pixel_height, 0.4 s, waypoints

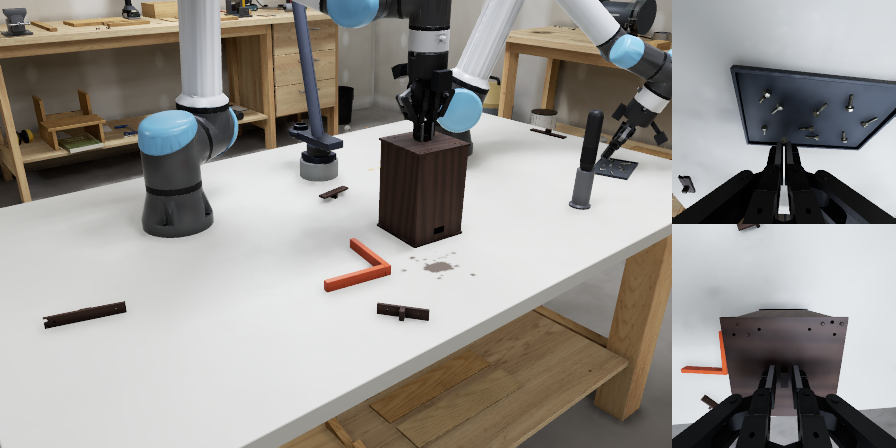R 174 323 1157, 1 100 0, 85 -1 53, 17. L 746 505 1576, -39 90 21, -48 0 -88, 2. Camera 544, 0 42 91, 100 0 0

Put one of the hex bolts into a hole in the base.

R424121232500501501499 L602139080483522506499
